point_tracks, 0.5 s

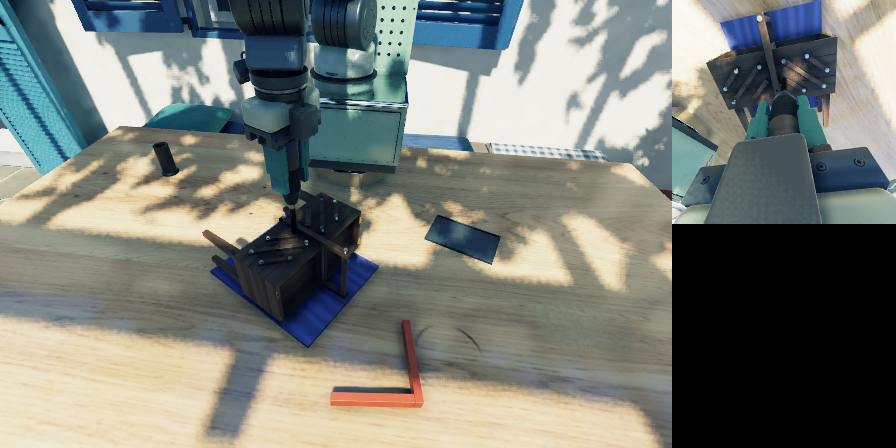R -68 -69 473, -1 75 66, -60 52 -61, 32. Camera 502, 1 -75 -66
0: (280.6, 94.8, 0.395)
1: (300.8, 169.4, 0.489)
2: (276.7, 184.7, 0.458)

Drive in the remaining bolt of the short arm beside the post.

0: (281.2, 97.4, 0.397)
1: (298.4, 172.4, 0.489)
2: (278.9, 184.7, 0.463)
